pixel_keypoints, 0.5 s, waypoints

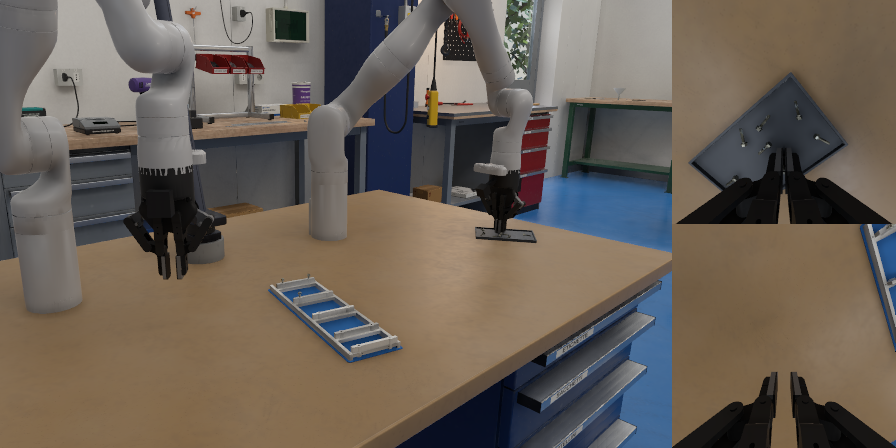R -245 57 841, -1 97 26, 100 0 4, 14. L 429 -1 1463, -1 97 26, -60 -21 77, 2. Camera 408, 1 -96 -26

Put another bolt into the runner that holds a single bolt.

R376429520381544526401535541 L650385454642456448644457450
